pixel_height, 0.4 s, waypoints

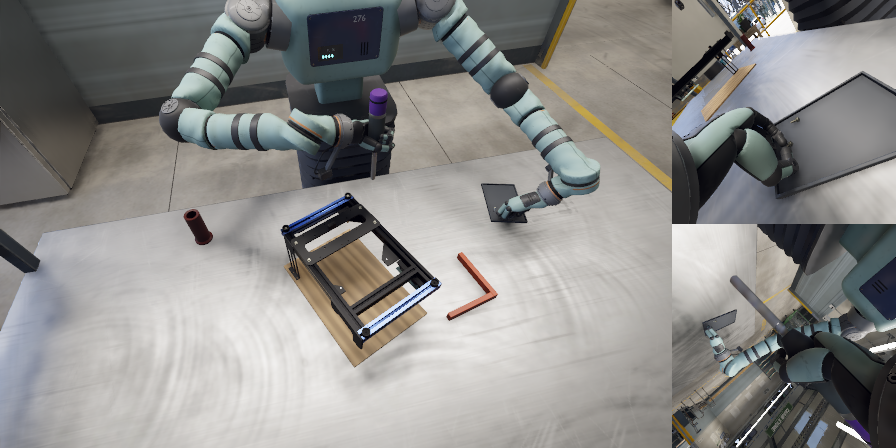R 116 445 579, 94 17 -29, 26 19 95, 0, tips 31 55 85, 16 29 61, 5 28 61. L 453 746 624, -3 99 14, 99 0 16, 0, tips 15 -31 88, 16 -47 89, 5 -36 60. Base. Camera 744, -3 77 64, 100 4 0

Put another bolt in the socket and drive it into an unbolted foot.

R399142300500500500500t498503498i502509484m500512486 L506217000t500497500i500503500m500500496 B500500500
